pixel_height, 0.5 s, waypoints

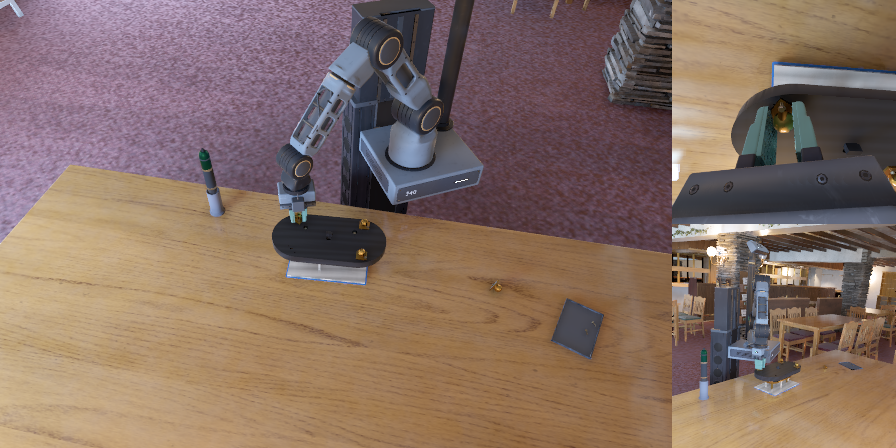R -93 966 932, 0 100 0, 99 0 15, 20. Base. Camera 1088, 1 73 68, 100 -1 0

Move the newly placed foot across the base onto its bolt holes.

R295212142500492500496 B500500499
